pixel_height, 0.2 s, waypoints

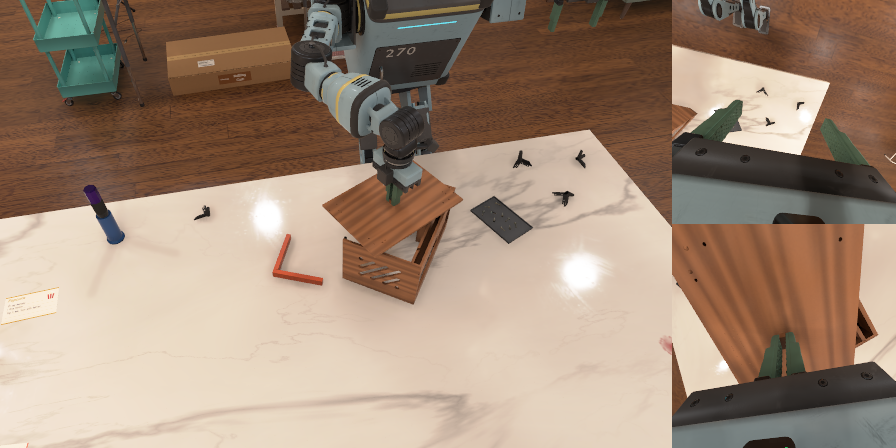R 128 865 814, 0 100 0, 61 0 -79, 7. L 629 682 1277, 0 100 0, 98 0 20, 110. Base. Camera 1082, -1 76 65, 100 1 0

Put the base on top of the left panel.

R395197215500482500493 L572022401 B500500500
